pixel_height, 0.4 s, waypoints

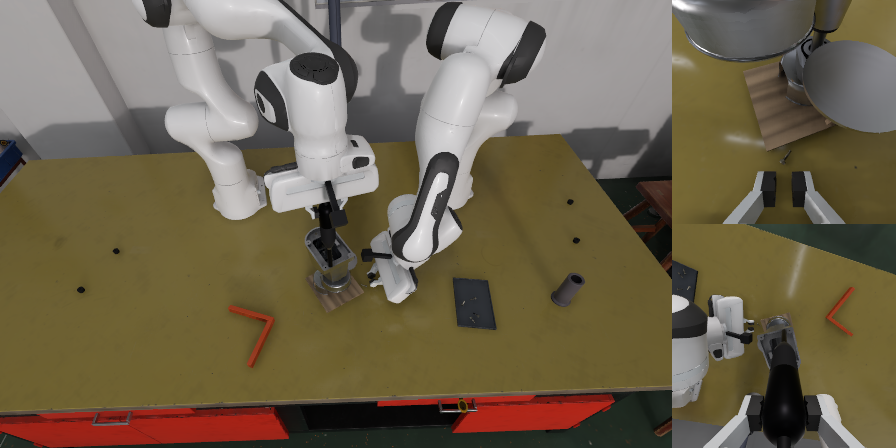R -41 504 495, -1 100 -1, -96 -1 -28, 33. L 66 848 560, -69 71 -12, -18 0 98, 13. Camera 884, -3 74 67, 100 4 0

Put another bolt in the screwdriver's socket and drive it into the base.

R325210377501499500490 L372277036
